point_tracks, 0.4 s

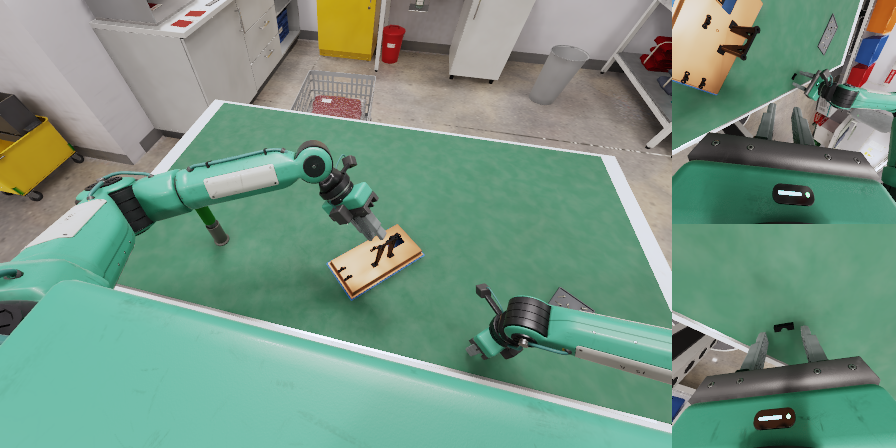R 359 301 690, 0 57 82, 88 -39 28, 49. L 86 22 612, 62 68 39, 62 -12 -77, 24. Base. Camera 771, 0 -57 -82
0: (503.1, 331.6, 0.591)
1: (468.7, 351.0, 0.680)
2: (489.1, 336.6, 0.699)
10: (340.8, 193.6, 0.565)
11: (381.4, 231.9, 0.595)
12: (366.9, 233.8, 0.629)
base: (0.000, 0.000, 0.000)

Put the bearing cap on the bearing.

0: (502.6, 332.2, 0.594)
1: (469.1, 350.9, 0.684)
2: (488.0, 337.6, 0.702)
10: (340.8, 193.6, 0.564)
11: (381.4, 231.9, 0.595)
12: (366.9, 233.8, 0.628)
